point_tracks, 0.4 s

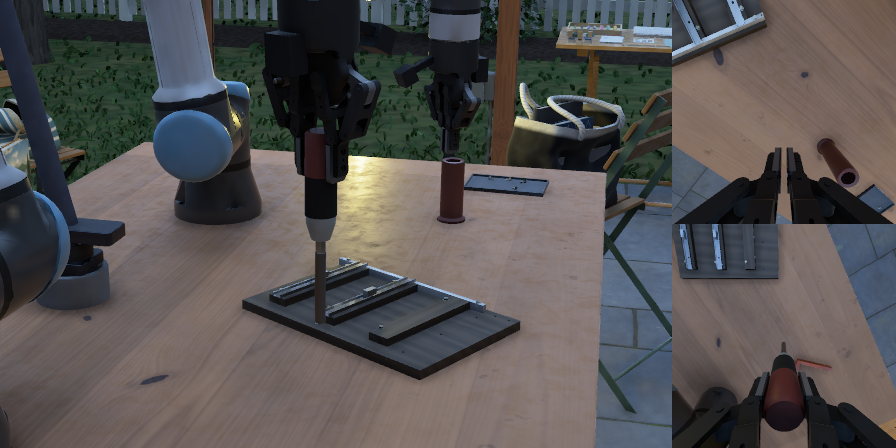R -14 -68 1025, 1 95 33, 72 22 -66, 31. L 175 -135 1655, -1 95 31, -44 -28 85, 6. Camera 1324, 0 -95 -31
0: (317.7, 24.7, 0.986)
1: (301.1, 147.2, 1.042)
2: (339.5, 156.5, 1.009)
10: (452.4, 56.8, 1.618)
11: (444.6, 133.2, 1.666)
12: (453.4, 136.8, 1.644)

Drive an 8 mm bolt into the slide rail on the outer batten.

0: (317.9, 23.8, 0.986)
1: (308.8, 148.2, 1.035)
2: (331.3, 153.7, 1.015)
10: (472.9, 56.9, 1.701)
11: (462.0, 129.7, 1.748)
12: (476.1, 132.7, 1.730)
